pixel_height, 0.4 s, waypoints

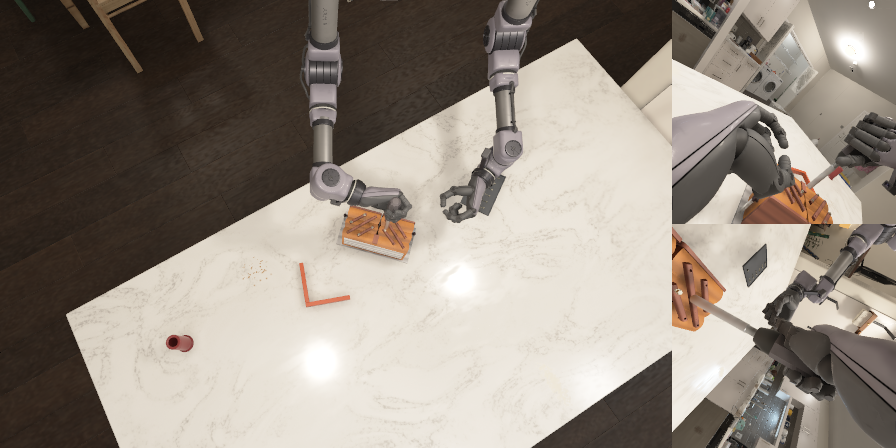R 162 1079 312, 52 25 -81, 83 8 56, 0, tips 64 97 78, 20 33 76, 5 29 63, -10 28 60, -27 40 71. L 278 1159 389, -96 16 -24, -23 7 97, 2, tips 15 -34 108, 22 -58 110, 5 -44 74, -11 -41 66, -27 -38 59. Base. Camera 1358, 0 96 29, 100 0 0

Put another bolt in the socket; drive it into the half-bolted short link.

R404201331481486475500t501498502i500501495m500502496r500502497l500500499 L452205145505510447499t500500500i500500500m500500500r500500500l500500500
